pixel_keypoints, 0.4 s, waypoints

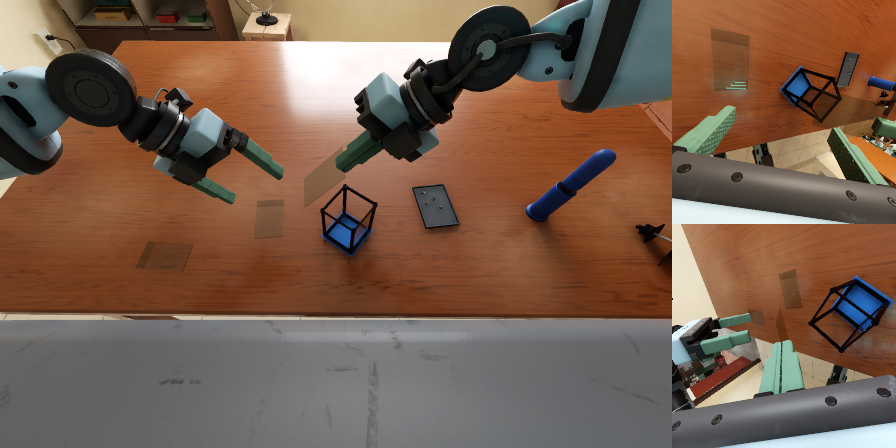R 15 -94 404, -68 39 62, 73 29 62, 0. L -142 -65 440, 58 40 71, 82 -28 -50, 110. Base. Head 0 60. Camera 1280, 0 -50 -87

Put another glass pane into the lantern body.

R576282489517390500526392501 L311409559403464601347484545 B500500500 E499499
